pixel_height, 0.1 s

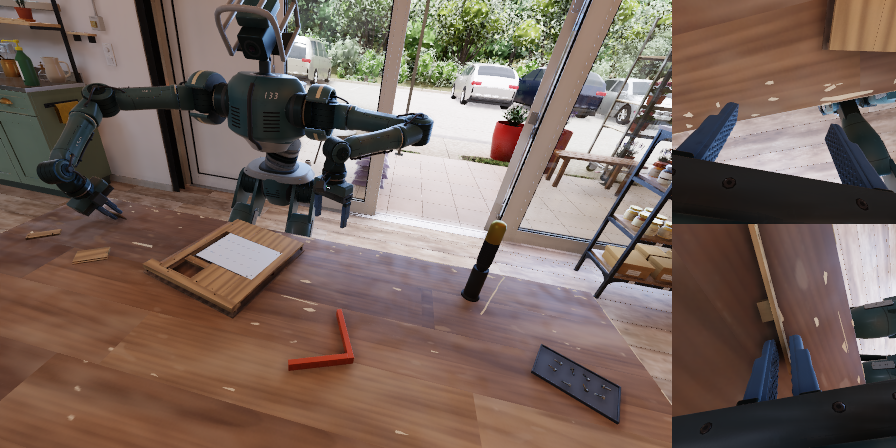R -685 541 882, 22 86 47, 35 -52 78, 13. L 21 456 806, 0 100 -1, -79 0 62, 88. Base. Camera 563, 4 51 86, 100 -8 0

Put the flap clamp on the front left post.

R114212023500500500487 L329217108 B500500500
